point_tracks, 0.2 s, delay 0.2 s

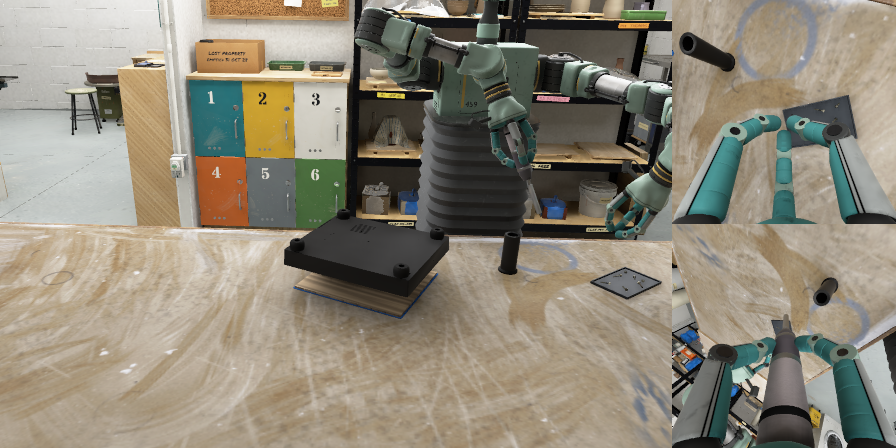R 439 -153 1315, 35 94 0, 19 -7 98, 23, tips 0 -19 146, 19 11 146, -16 8 146. L 663 11 1311, -33 72 61, 68 -27 68, 9, tips 0 12 146, 11 -6 146, -11 -6 147. Base. Camera 641, 1 -93 -38
0: (503.2, 110.6, 1.315)
1: (522.1, 157.9, 1.294)
2: (519.5, 158.6, 1.337)
3: (0.000, -0.019, 0.146)
4: (0.019, 0.011, 0.146)
5: (-0.016, 0.008, 0.146)
10: (650.9, 188.8, 1.238)
11: (618.6, 225.9, 1.320)
12: (614.5, 229.2, 1.301)
13: (0.000, 0.012, 0.146)
14: (0.011, -0.006, 0.146)
15: (-0.011, -0.006, 0.147)
base: (0.000, 0.000, 0.000)

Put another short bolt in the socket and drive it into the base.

0: (463.1, 106.6, 1.279)
1: (474.5, 158.1, 1.273)
2: (473.0, 157.3, 1.314)
3: (0.002, 0.009, 0.129)
4: (-0.021, -0.012, 0.110)
5: (0.021, -0.008, 0.118)
10: (652.5, 190.6, 1.247)
11: (626.1, 231.8, 1.321)
12: (616.9, 230.8, 1.311)
15: (-0.010, -0.006, 0.146)
